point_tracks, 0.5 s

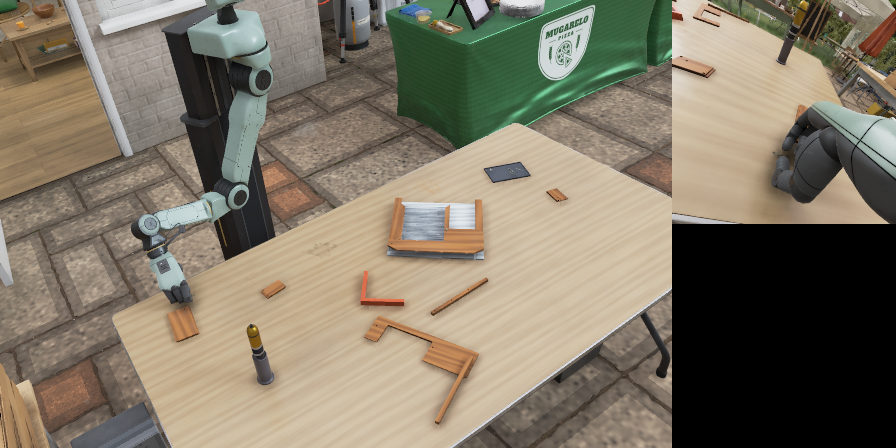R -474 233 1904, 27 72 64, 35 55 -76, 4, tips 22 39 130, 24 72 131, 8 52 90, -14 49 80. Base. Camera 1331, -10 -77 -63
0: (171.2, 270.6, 1.827)
1: (187.2, 293.0, 1.913)
2: (188.4, 297.7, 1.895)
3: (0.022, 0.039, 0.130)
4: (0.024, 0.072, 0.131)
5: (0.008, 0.052, 0.090)
6: (-0.014, 0.049, 0.080)
base: (0.000, 0.000, 0.000)

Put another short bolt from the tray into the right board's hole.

0: (160.7, 273.1, 1.815)
1: (180.5, 293.8, 1.903)
2: (181.9, 298.1, 1.886)
3: (0.022, 0.041, 0.129)
4: (0.024, 0.071, 0.130)
